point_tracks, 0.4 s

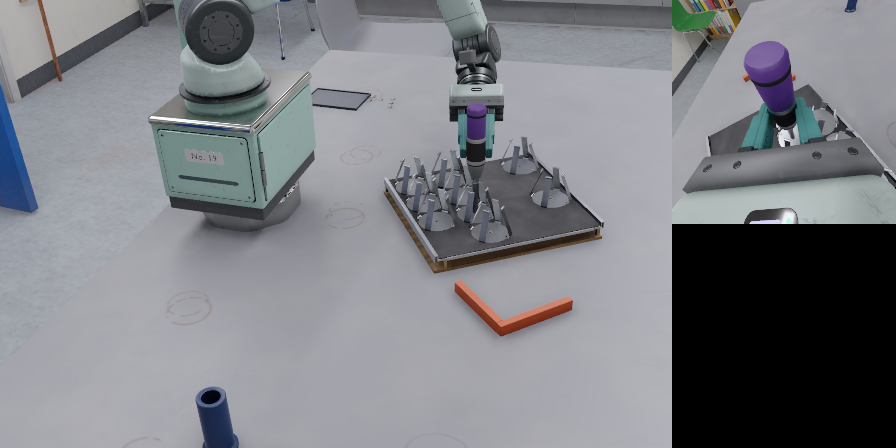R 242 -131 1426, -9 88 -47, -99 -1 16, 33. Camera 812, -7 -85 -52
0: (475.5, 91.7, 1.483)
1: (490.6, 147.2, 1.422)
2: (459.7, 147.4, 1.430)

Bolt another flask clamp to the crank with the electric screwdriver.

0: (477.6, 92.2, 1.482)
1: (482.9, 148.0, 1.424)
2: (471.1, 148.0, 1.428)
